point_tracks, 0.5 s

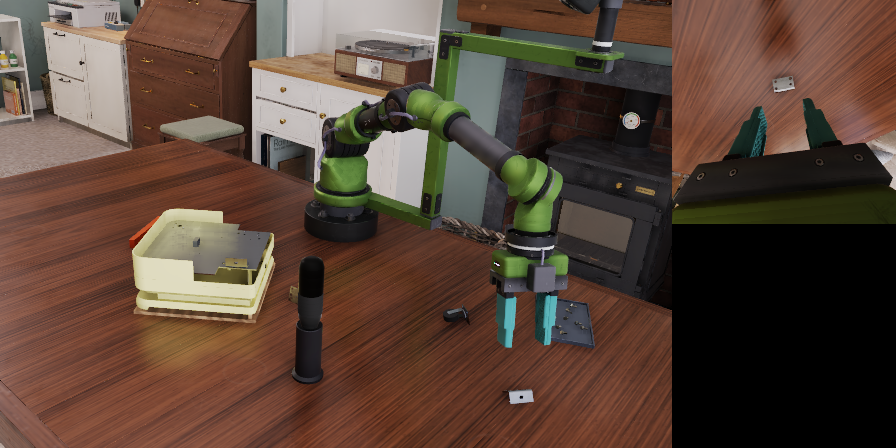R 271 160 927, -1 98 20, 98 -3 19, 48. Camera 1362, 5 -92 -40
0: (528.9, 253.2, 0.904)
1: (501.0, 335.5, 0.921)
2: (544.8, 332.7, 0.934)

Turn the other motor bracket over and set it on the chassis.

0: (525.5, 279.5, 0.917)
1: (497.9, 360.1, 0.935)
2: (540.9, 356.8, 0.948)
